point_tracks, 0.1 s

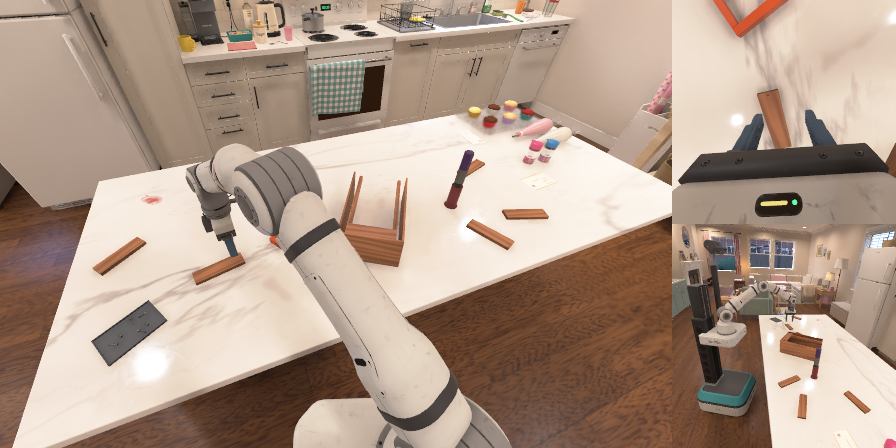R -298 59 830, 2 74 67, 43 60 -68, 59. Base. Head -2 45. Camera 729, 0 -71 -70
0: (217.8, 211.2, 0.749)
1: (227.5, 235.0, 0.856)
2: (232.8, 253.0, 0.803)
base: (0.000, 0.000, 0.000)
head: (-0.030, 0.777)

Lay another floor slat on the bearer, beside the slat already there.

0: (207.8, 218.9, 0.760)
1: (217.7, 241.0, 0.867)
2: (224.1, 258.8, 0.817)
